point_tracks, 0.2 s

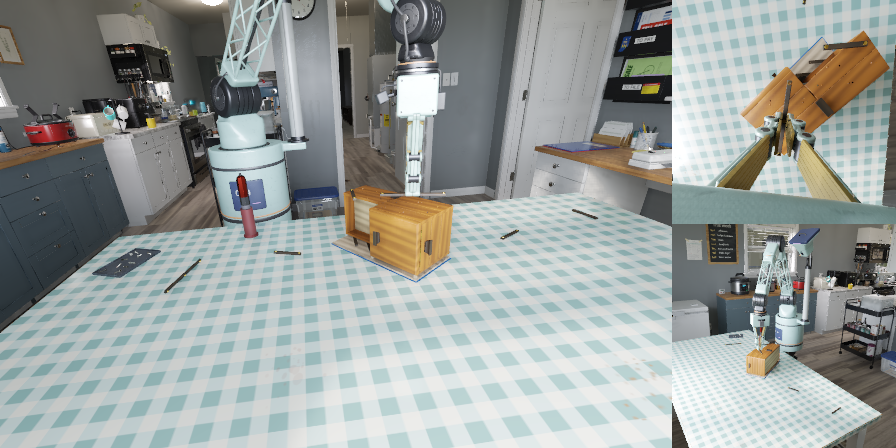R 184 -92 762, 6 92 38, 16 -38 91, 7. Base. Camera 430, -6 -92 -39
0: (413.3, 133.3, 0.716)
1: (411.8, 186.4, 0.749)
2: (411.2, 183.3, 0.774)
base: (0.000, 0.000, 0.000)

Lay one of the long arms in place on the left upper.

0: (413.3, 138.1, 0.721)
1: (411.4, 190.3, 0.756)
2: (411.0, 188.0, 0.775)
